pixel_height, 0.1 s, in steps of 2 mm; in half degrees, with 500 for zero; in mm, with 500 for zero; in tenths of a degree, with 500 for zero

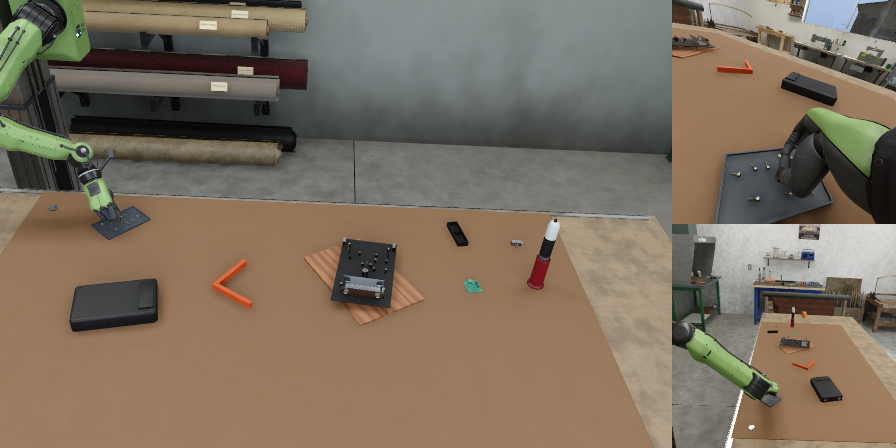R -610 1165 1531, 35 94 6, 28 -4 -96, 0, tips 18 39 106, 19 52 108, 7 45 63, -10 43 56. Base. Camera 1953, 3 60 80, 100 -4 0

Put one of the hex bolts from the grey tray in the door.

R118216399500500500500t501505498i501495497m500500500r500500500 B500500500
